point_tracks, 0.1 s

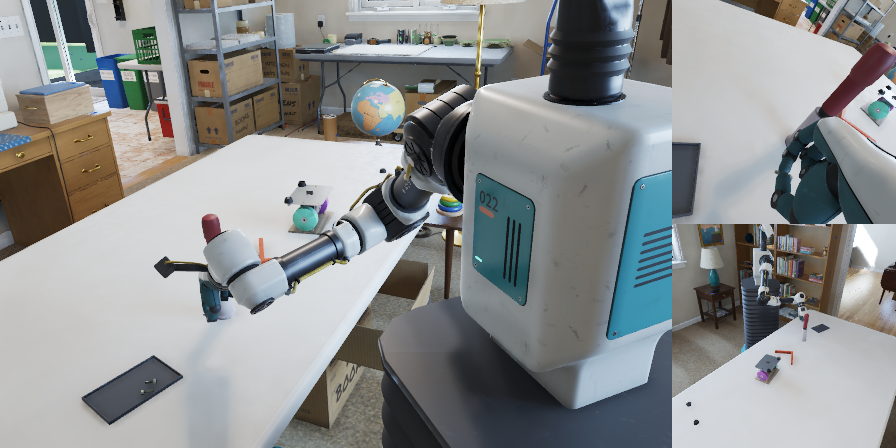R -241 176 1041, -14 89 44, -32 -46 83, 0, tips 18 39 106, 20 52 108, 7 45 63, -10 43 56, -22 42 51. Base. Camera 682, -4 -90 -43
0: (210.9, 261.4, 0.988)
1: (209.4, 318.4, 1.033)
2: (208.1, 312.1, 1.049)
3: (0.018, 0.039, 0.106)
4: (0.020, 0.052, 0.108)
5: (0.007, 0.045, 0.063)
6: (-0.010, 0.043, 0.056)
7: (-0.022, 0.042, 0.051)
base: (0.000, 0.000, 0.000)

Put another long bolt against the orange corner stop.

0: (229.0, 267.2, 0.986)
1: (233.6, 324.4, 1.031)
2: (231.4, 318.4, 1.047)
3: (0.018, 0.043, 0.104)
4: (0.021, 0.046, 0.104)
5: (0.007, 0.044, 0.063)
6: (-0.011, 0.043, 0.056)
7: (-0.021, 0.041, 0.052)
